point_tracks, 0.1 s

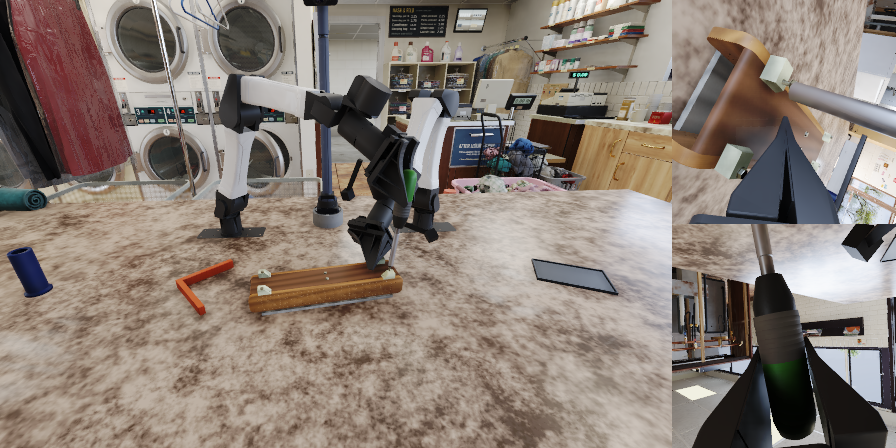R 134 -45 580, 68 67 -29, 56 -22 80, 33. L 78 88 648, -49 77 -40, -42 -62 -67, 0. Camera 1167, -1 -91 -41
0: (360.6, 161.1, 0.615)
1: (399.2, 201.7, 0.559)
2: (409.5, 197.3, 0.601)
10: (394.6, 221.2, 0.696)
11: (369.9, 261.6, 0.641)
12: (373.0, 266.5, 0.655)

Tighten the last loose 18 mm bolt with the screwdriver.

0: (360.4, 161.4, 0.613)
1: (400.0, 201.7, 0.562)
2: (408.4, 198.1, 0.596)
10: (394.5, 221.2, 0.696)
11: (369.8, 261.6, 0.641)
12: (373.0, 266.5, 0.654)
